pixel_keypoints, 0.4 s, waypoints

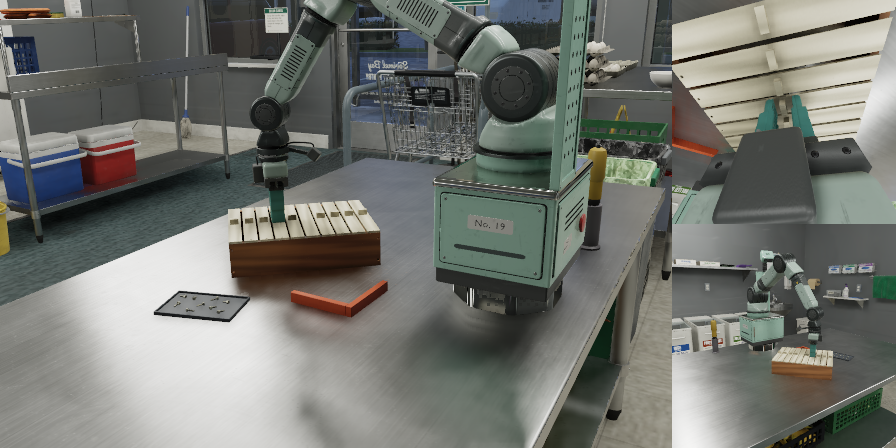R -127 -20 1429, 4 95 31, -16 -30 94, 24. Camera 513, -3 -95 -31

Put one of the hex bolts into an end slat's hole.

R428385471434473470432463475
